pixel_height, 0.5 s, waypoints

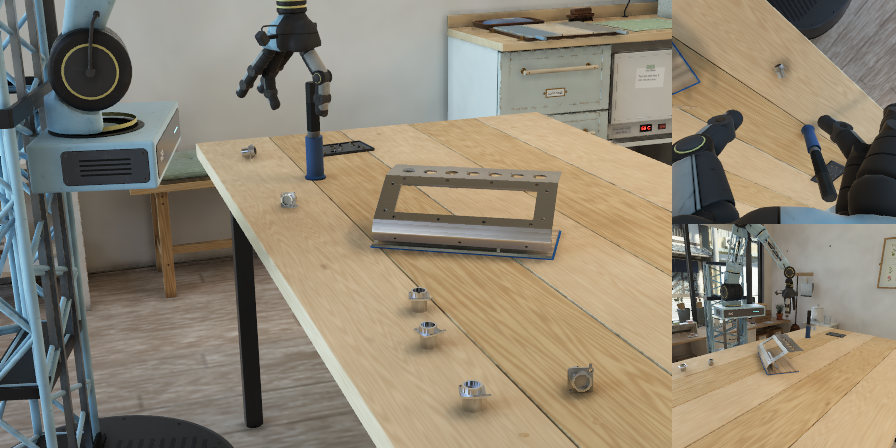R -93 372 1975, 0 100 0, -75 0 66, 104, tips 0 -69 176, 30 125 157, 0 58 178, -30 125 157. Camera 579, -1 31 95, 100 3 0

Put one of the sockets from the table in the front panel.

R290155100500454500464t500517500m500478484r500500500
